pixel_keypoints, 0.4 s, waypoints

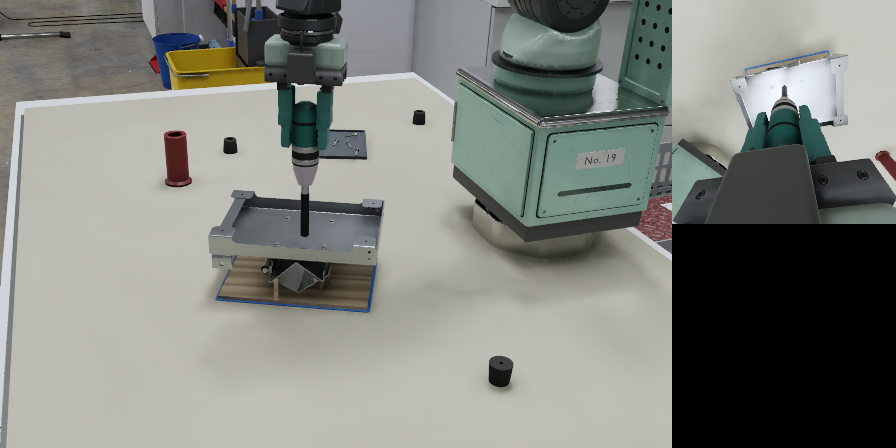R -39 -110 1027, -3 92 39, -99 -8 11, 35. Camera 591, 2 -89 -45

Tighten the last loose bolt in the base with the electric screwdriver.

R492238500497380501481378499
